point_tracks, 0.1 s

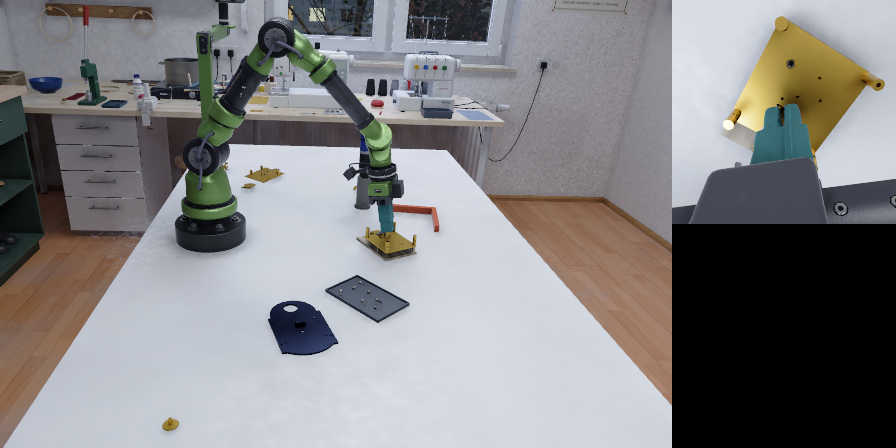R 125 5 1276, 13 92 37, -34 39 -86, 3. Camera 571, 4 -91 -41
0: (381.7, 178.2, 1.232)
1: (387.5, 223.3, 1.286)
2: (385.1, 227.0, 1.266)

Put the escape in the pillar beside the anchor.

0: (381.7, 178.2, 1.233)
1: (388.3, 222.1, 1.293)
2: (384.3, 228.2, 1.260)
